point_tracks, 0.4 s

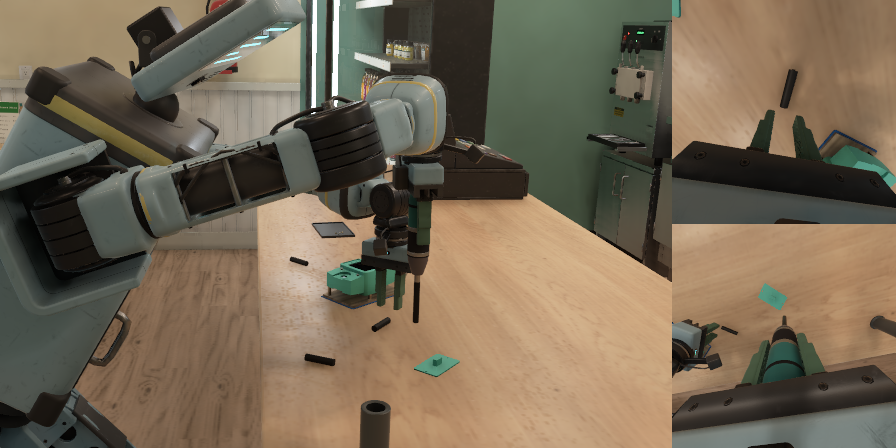R 138 15 1235, 1 97 26, 9 26 -96, 36. L 107 155 1511, -2 97 22, -84 -14 52, 27. Base. Camera 578, 2 -97 -26
0: (420.7, 160.0, 1.204)
1: (416.2, 227.9, 1.262)
2: (423.1, 237.2, 1.208)
10: (390.8, 242.3, 1.484)
11: (378.3, 298.2, 1.523)
12: (399.0, 302.6, 1.499)
base: (0.000, 0.000, 0.000)

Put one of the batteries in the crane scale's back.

0: (420.4, 159.3, 1.203)
1: (418.0, 230.1, 1.244)
2: (420.5, 233.4, 1.225)
10: (391.4, 244.7, 1.478)
11: (379.1, 299.9, 1.521)
12: (399.4, 304.9, 1.496)
